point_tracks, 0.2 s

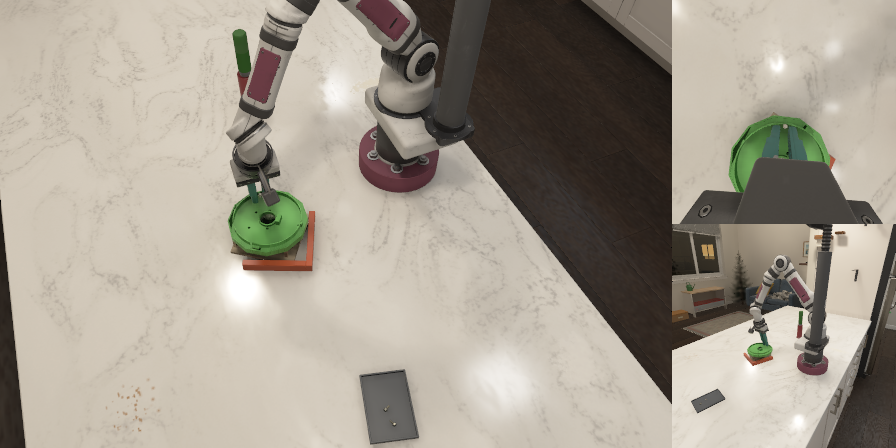R -150 -56 1158, -5 38 93, 95 -28 16, 11. Camera 943, -1 -61 -80
0: (254.2, 166.4, 1.047)
1: (251.5, 196.8, 1.156)
2: (266.8, 192.5, 1.161)

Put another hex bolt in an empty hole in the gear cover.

0: (254.0, 165.6, 1.045)
1: (251.3, 196.2, 1.153)
2: (266.7, 191.9, 1.158)
